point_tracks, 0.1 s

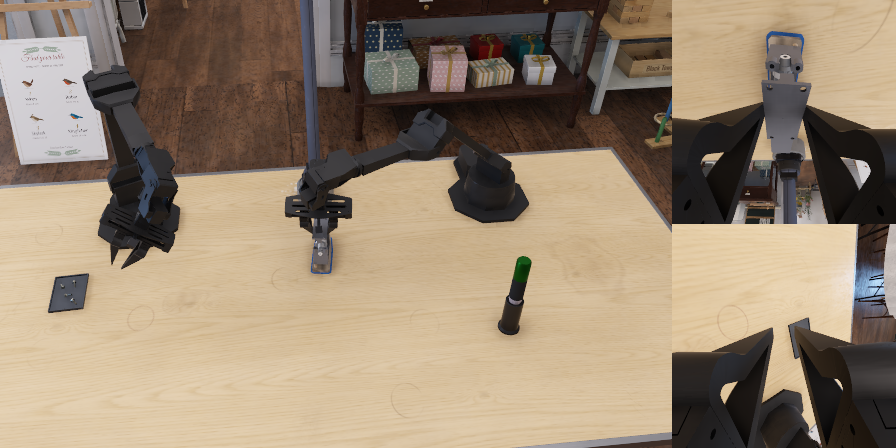R -451 77 1415, -55 74 40, -83 -43 -35, 19. L -38 11 1598, 1 50 87, -100 -2 3, 33. Camera 1152, 0 -76 -64
0: (143.6, 217.4, 1.367)
1: (127.5, 263.9, 1.422)
2: (109.7, 256.2, 1.408)
10: (317.1, 200.8, 1.494)
11: (307.8, 227.5, 1.598)
12: (330.2, 228.0, 1.597)

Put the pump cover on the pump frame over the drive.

0: (141.6, 219.4, 1.363)
1: (126.2, 266.2, 1.418)
2: (108.3, 258.4, 1.405)
10: (317.2, 204.9, 1.502)
11: (309.6, 231.1, 1.607)
12: (329.8, 231.5, 1.605)
